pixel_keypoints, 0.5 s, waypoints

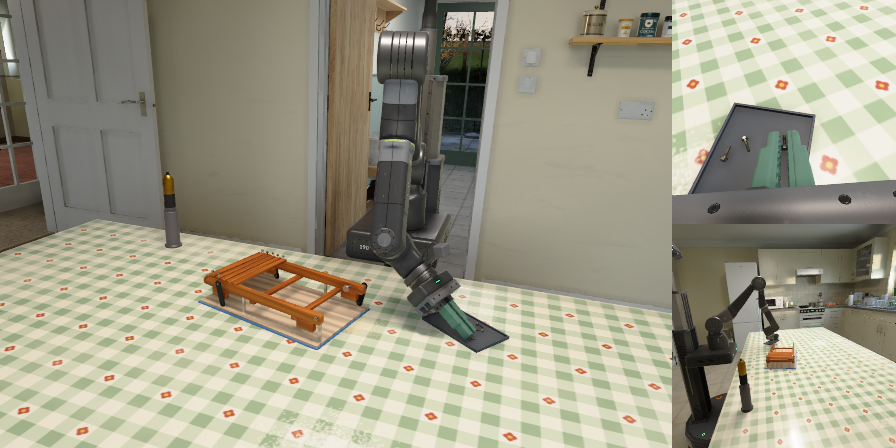R 257 209 946, 60 73 -31, -65 22 -73, 6. Base. Camera 504, 3 -95 -31

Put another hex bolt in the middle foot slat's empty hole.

R586562488628630486624635491 B500500500
